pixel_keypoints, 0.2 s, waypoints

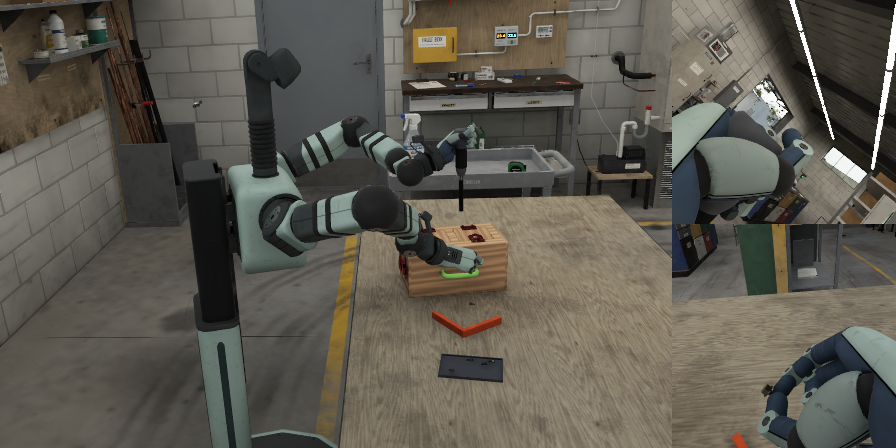R 332 98 1670, 41 33 85, 88 13 -47, 0, tips 15 34 90, 16 45 91, 5 38 53, -8 36 47. L 363 -229 1693, 86 -20 -48, -30 56 -77, 0, tips 33 -54 86, 17 -30 65, 5 -27 61, -8 -25 56. Base. Camera 892, -5 -94 -34

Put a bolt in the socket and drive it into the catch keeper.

R620540505627554507635556507t501505497i501493496r500500500 L598380500642366500643360500t496490494i501494477m500489483r501488485 B500500500
